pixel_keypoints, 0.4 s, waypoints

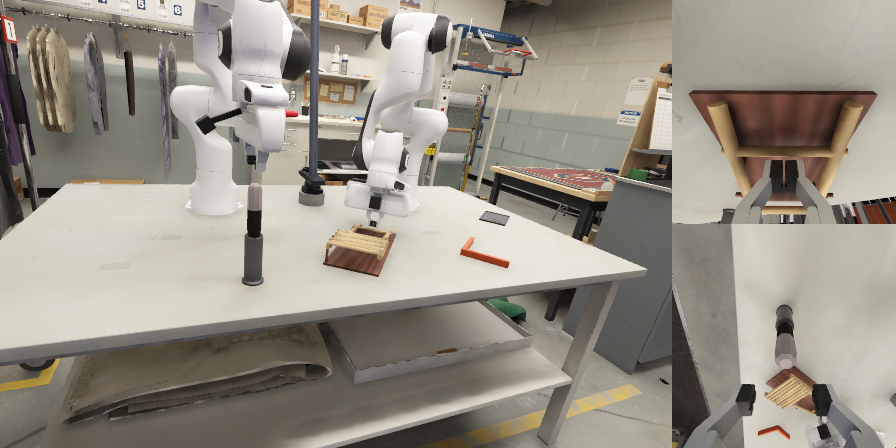R -158 -123 714, -10 93 34, -47 -35 81, 50. L 117 -4 1123, -17 98 12, 95 19 -24, 2. Camera 406, 10 -94 -33

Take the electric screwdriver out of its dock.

R421314502424414502415403502 L543439500542498499532495501
